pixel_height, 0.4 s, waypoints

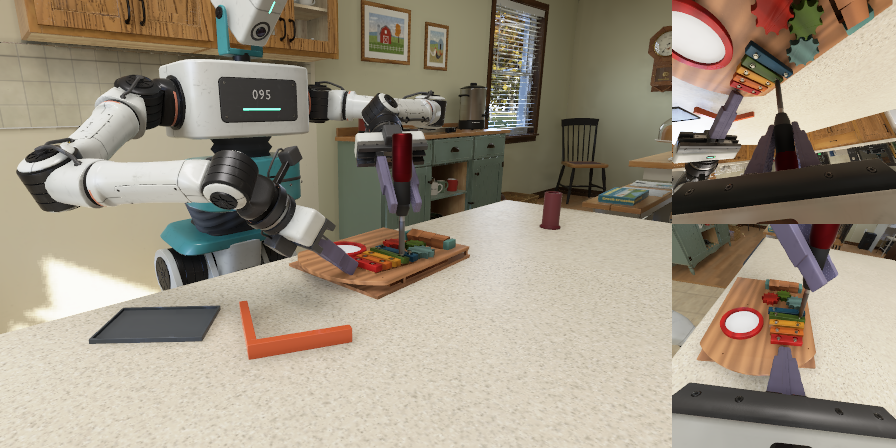R 15 243 678, 59 64 49, 64 -1 -77, 0. L 113 145 707, 8 58 -81, 100 -1 9, 29. Base. Camera 283, 0 25 97, 100 2 0

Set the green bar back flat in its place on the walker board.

R347266037500500501504 L404202139501500501471 B500500500
